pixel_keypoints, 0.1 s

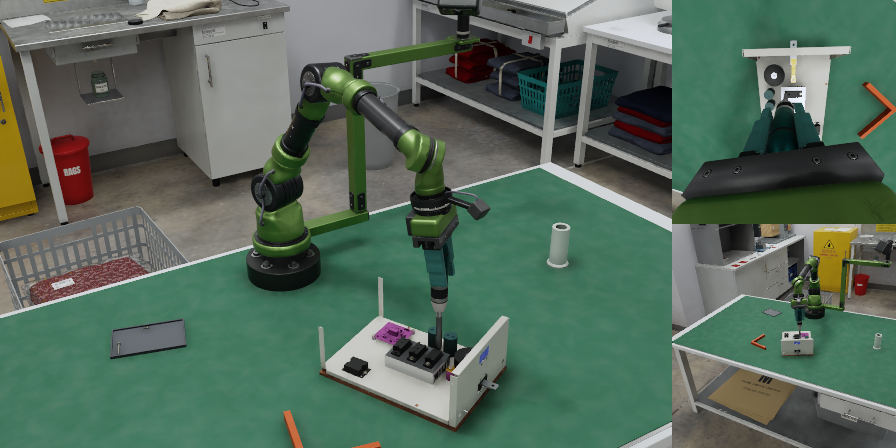R 183 86 1317, 18 90 39, -44 43 -79, 30. Camera 905, -4 -89 -46

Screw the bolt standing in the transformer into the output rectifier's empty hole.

R595480500608566497600583503
